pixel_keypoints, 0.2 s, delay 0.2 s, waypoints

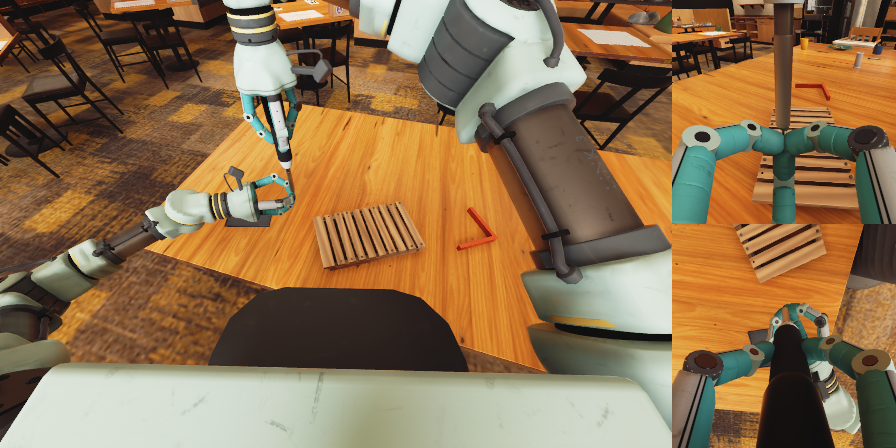R -106 -164 425, 1 59 81, -63 63 -45, 22, tips 0 -17 146, 20 13 146, -14 8 146. L -101 -70 550, 95 -18 25, 30 37 -88, 0, tips 0 8 132, 7 -4 132, -7 -4 132. Base. Camera 608, 0 -58 -81

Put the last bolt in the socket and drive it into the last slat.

R426259496449364489438374504t502517492i473484482m523492486 L407465492t500497498i494503497m504502497 B500500500
